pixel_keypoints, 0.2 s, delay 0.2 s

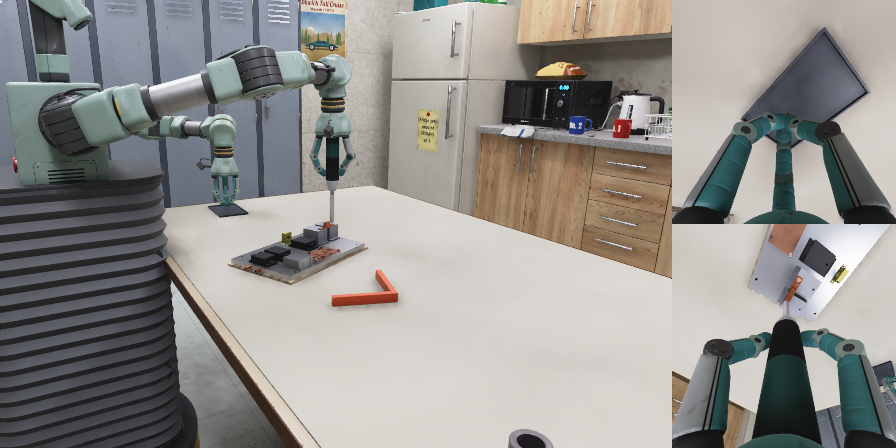R -6 -140 1305, 1 94 34, -81 -19 56, 23, tips 0 -22 145, 23 15 146, -9 5 146. L -362 -73 1662, -1 96 27, -21 -27 94, 0, tips 0 6 146, 5 -1 146, -5 -3 147. Base. Camera 421, 1 -96 -27

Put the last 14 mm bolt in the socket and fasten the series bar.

R496349500501420503492418497t502528483i466472469m528491480 L388412500390464508390468492t500480487i473513479m528516478 B500500500
